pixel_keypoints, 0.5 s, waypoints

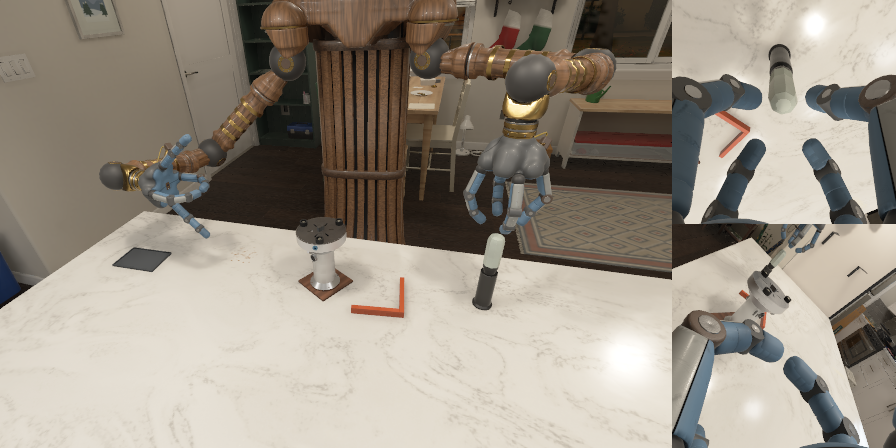R -360 -88 961, 96 18 -21, -28 52 -81, 8, tips 0 -14 163, 145 0 158, 0 14 163, -146 0 158. L 363 -15 779, 4 88 48, 98 6 -19, 62, tips 0 40 179, 41 0 179, 0 -41 179, -41 0 179. Base. Camera 1434, -5 -85 -53

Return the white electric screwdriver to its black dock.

done
